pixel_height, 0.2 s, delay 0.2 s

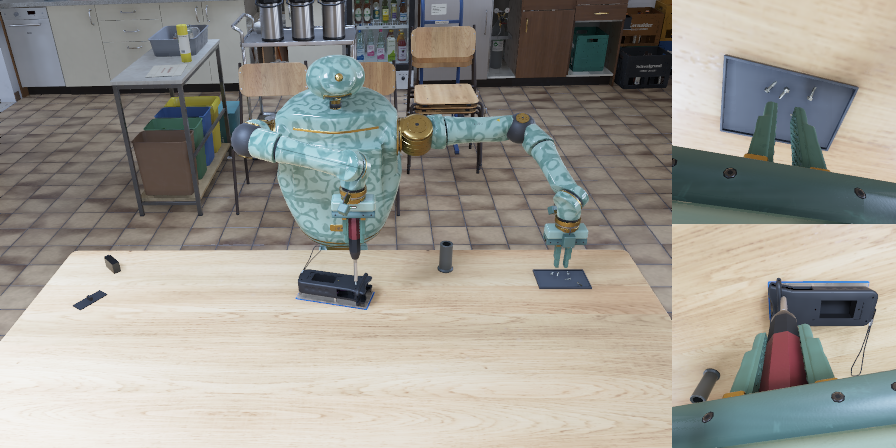R 16 854 1465, 0 100 3, -100 0 8, 30. L 617 1027 1576, 0 100 0, 100 0 -6, 15. Base. Camera 1078, -2 48 87, 100 4 0

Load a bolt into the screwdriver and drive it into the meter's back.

R353237223500500500470 L560262051 B500500500
